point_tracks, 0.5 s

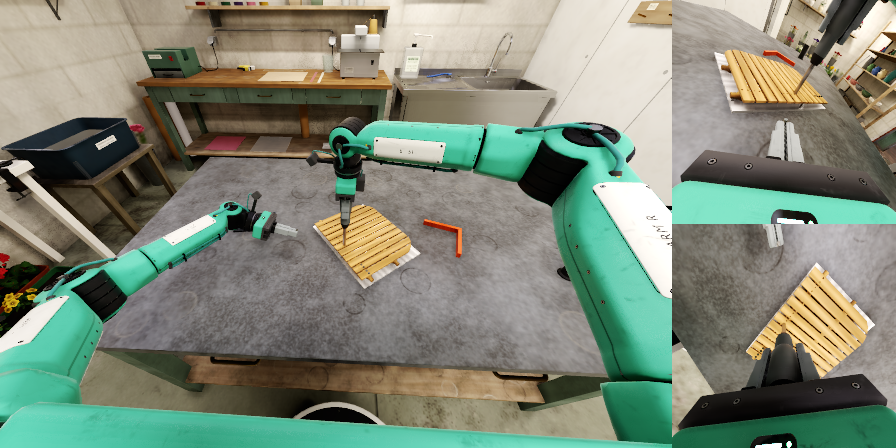R 28 -40 638, 0 72 70, 12 -69 71, 34. L -142 29 755, 96 27 13, -1 47 -88, 2. Base. Camera 600, 0 -72 -69
0: (346.4, 172.0, 0.555)
1: (344.1, 215.3, 0.619)
2: (345.8, 202.9, 0.658)
10: (257.2, 222.1, 0.739)
11: (292.3, 233.2, 0.746)
12: (293.4, 230.0, 0.765)
base: (0.000, 0.000, 0.000)

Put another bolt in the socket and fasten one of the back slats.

0: (346.5, 173.7, 0.559)
1: (344.3, 215.4, 0.626)
2: (345.6, 205.3, 0.658)
10: (260.5, 227.4, 0.732)
11: (296.6, 235.7, 0.737)
12: (297.7, 231.3, 0.751)
